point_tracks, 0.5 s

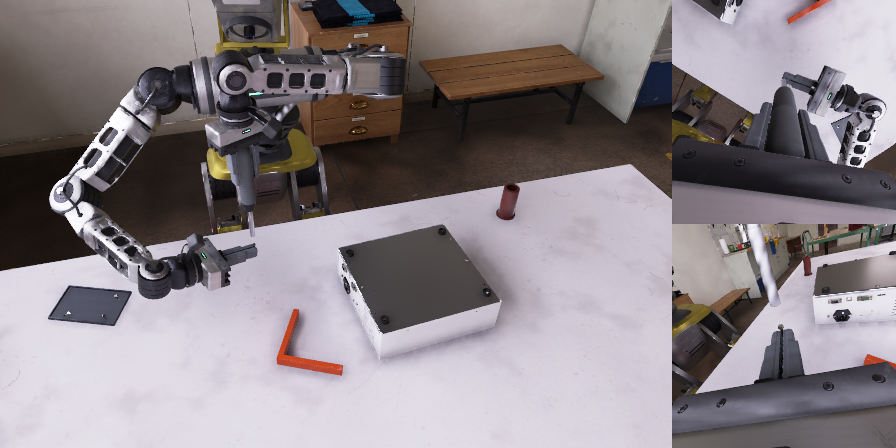R -183 58 1218, 81 -24 53, 57 53 -63, 2. L -174 -95 1094, 0 76 65, -77 41 -49, 30. Base. Camera 1710, 0 -76 -65
0: (196.4, 265.8, 1.154)
1: (246.9, 247.5, 1.225)
2: (251.7, 253.2, 1.212)
10: (237.3, 118.1, 1.017)
11: (233.0, 178.2, 1.082)
12: (255.1, 168.6, 1.106)
base: (0.000, 0.000, 0.000)

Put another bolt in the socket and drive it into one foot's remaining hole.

0: (194.0, 257.2, 1.136)
1: (245.6, 239.3, 1.206)
2: (250.1, 244.6, 1.194)
10: (237.2, 117.5, 1.016)
11: (239.6, 174.8, 1.089)
12: (248.5, 171.0, 1.098)
